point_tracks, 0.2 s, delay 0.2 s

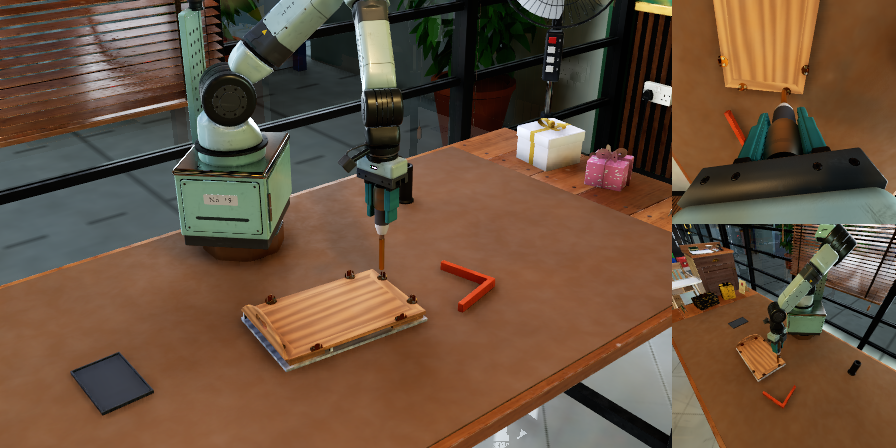R 94 -24 1586, 3 89 45, -72 -29 62, 37. Camera 875, -2 -89 -45
0: (381.0, 156.8, 1.532)
1: (391.8, 215.4, 1.568)
2: (370.5, 207.5, 1.604)

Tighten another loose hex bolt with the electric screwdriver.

0: (375.5, 154.7, 1.534)
1: (386.1, 211.4, 1.578)
2: (365.1, 207.0, 1.599)
